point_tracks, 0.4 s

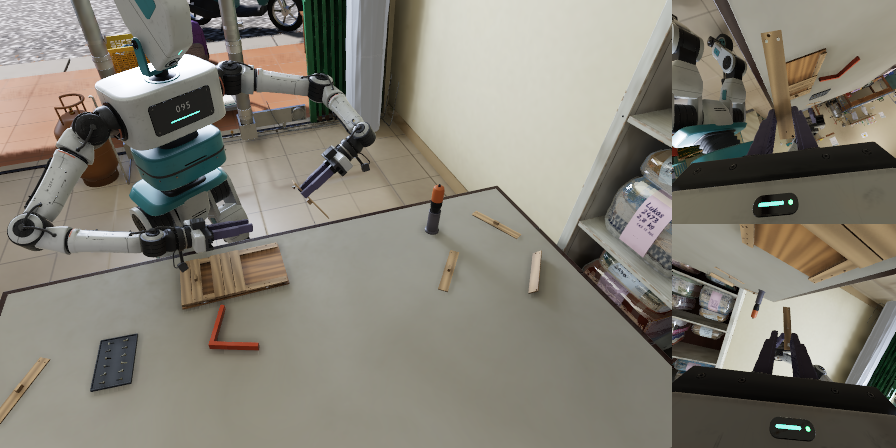R -265 5 1273, 85 -18 49, -52 -38 77, 24. L -101 -104 1361, -73 68 6, 32 42 -85, 28. Base. Camera 1761, -2 -75 -66
0: (204.9, 232.5, 1.215)
1: (248.1, 227.7, 1.257)
2: (242.9, 222.1, 1.290)
10: (330.9, 164.0, 1.354)
11: (305.2, 192.9, 1.340)
12: (301.3, 187.5, 1.381)
base: (0.000, 0.000, 0.000)

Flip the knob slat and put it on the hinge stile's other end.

0: (203.5, 236.8, 1.219)
1: (246.3, 227.1, 1.248)
2: (241.2, 218.7, 1.277)
10: (315.5, 179.1, 1.325)
11: (283.1, 200.1, 1.297)
12: (280.7, 197.2, 1.312)
